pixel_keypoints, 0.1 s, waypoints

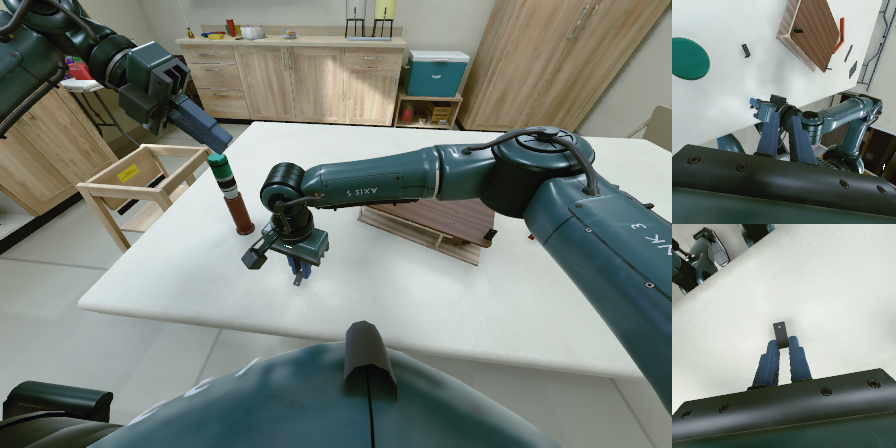R -72 97 472, 0 71 71, -92 -27 27, 14. L -186 -133 359, 71 55 44, 67 -33 -67, 14. Base. Head 6 45. Camera 437, 0 -71 -71

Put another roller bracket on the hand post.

R461487443469557453458547452 L307295506391377491388388508 B500500500 E501501
